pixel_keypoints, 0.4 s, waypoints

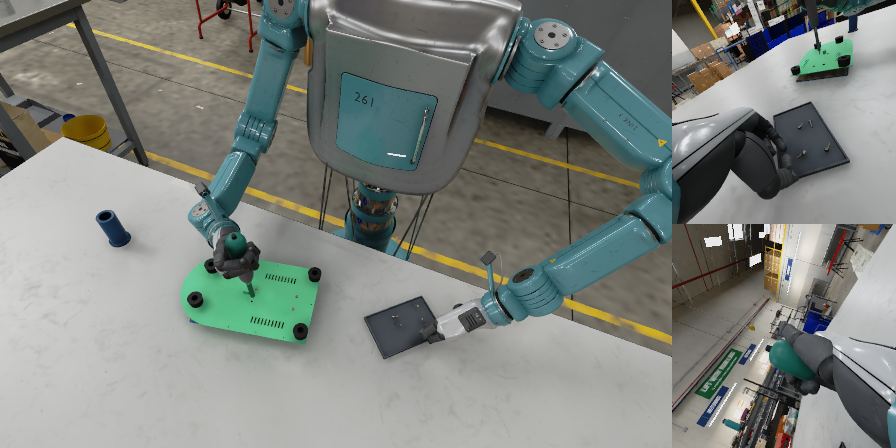R -114 48 597, 90 -9 -43, -20 79 -58, 0, tips 65 96 78, 21 34 81, 5 30 64. L 203 218 763, -26 38 89, 83 -39 41, 1, tips 18 -35 106, 18 -58 108, 6 -43 74. Base. Camera 1490, 7 -63 -77

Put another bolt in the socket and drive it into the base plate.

R377547500433535500429549500t499500501i501501489m501505493 L621640512595653507590659511t500500500i500500500m500500500 B500499500
